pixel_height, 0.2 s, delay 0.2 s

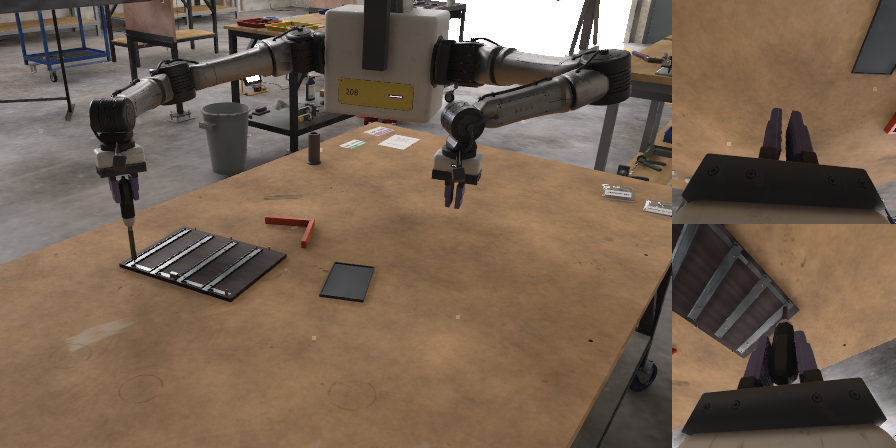R -449 526 1238, 5 99 -10, -87 0 -49, 27. L 262 516 1215, 0 100 0, -94 0 35, 10. Base. Camera 705, 1 43 90, 100 -2 0

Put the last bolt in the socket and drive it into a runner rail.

R126194177500500500473 L453199189500500500501 B500500500
